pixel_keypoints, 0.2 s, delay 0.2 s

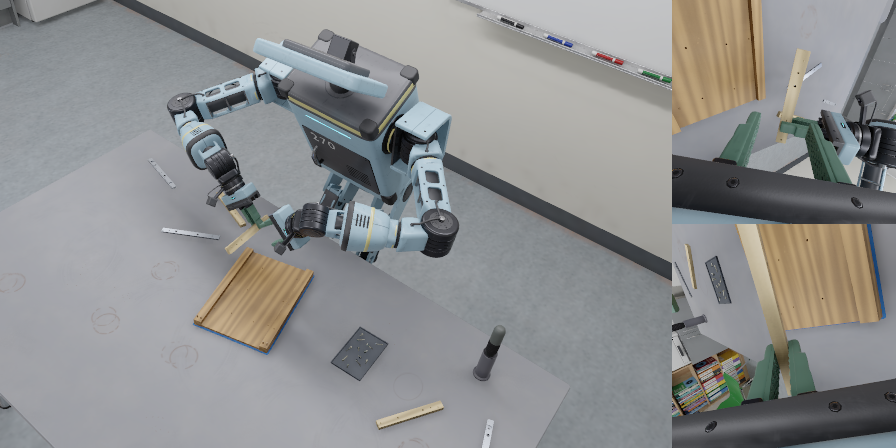R -230 2 1827, 49 84 25, -68 19 71, 12. L -179 26 1696, -60 17 78, -51 -84 -21, 50. Base. Camera 2212, 7 -71 -70

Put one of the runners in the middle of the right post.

R407451496431501496427503492 L452504513422499512436531512 B500500500
